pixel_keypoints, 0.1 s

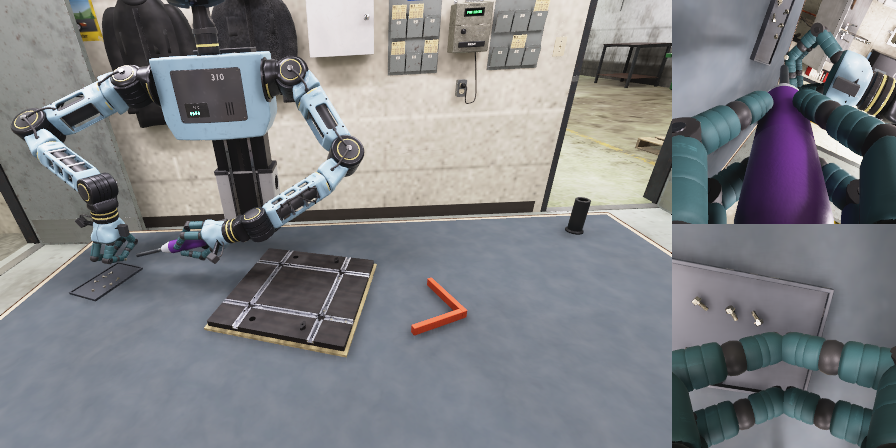R -607 104 984, -7 88 48, 17 -46 87, 0, tips 19 -6 107, 19 5 107, -19 5 107, -19 -5 107. L -403 52 936, -94 23 24, -33 -66 -67, 11, tips 20 13 130, 19 -14 130, -19 -8 128, -19 9 129. Base. Camera 548, -5 -89 -46

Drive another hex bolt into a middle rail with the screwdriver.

R273498501279558496286550504t500505496i500492494m500492493r500509493 L383515506342526509347533501t499487495i499521490m499516491r499485492 B500500500
